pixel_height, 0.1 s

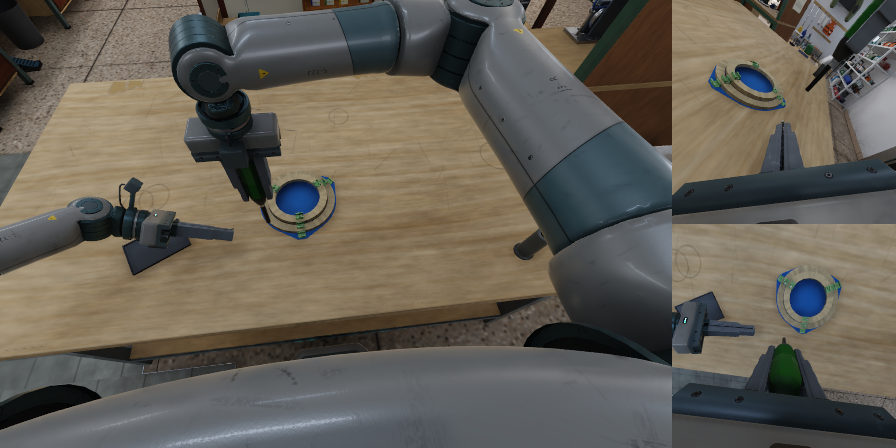R -151 448 332, -1 100 2, 99 1 11, 34. L -257 607 324, 89 44 10, 39 -64 -67, 2. Camera 677, 0 86 50, 100 0 0

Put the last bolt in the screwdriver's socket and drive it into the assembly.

R256191230500500500490 L235233075538514488498
